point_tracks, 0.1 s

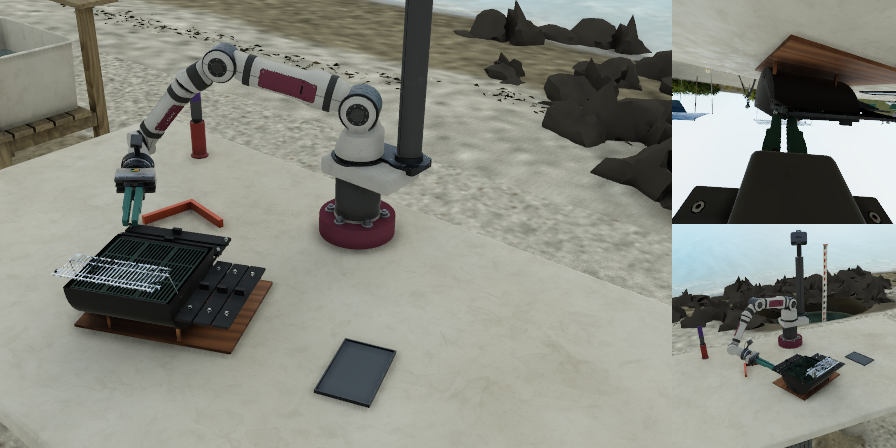R -414 -9 1522, 9 71 -70, 99 -2 11, 6. Camera 839, 1 -87 -49
0: (135.0, 178.8, 1.606)
1: (122.7, 218.5, 1.521)
2: (136.0, 218.3, 1.523)

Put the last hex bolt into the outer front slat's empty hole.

0: (135.0, 179.0, 1.607)
1: (123.3, 218.7, 1.521)
2: (135.5, 218.5, 1.524)
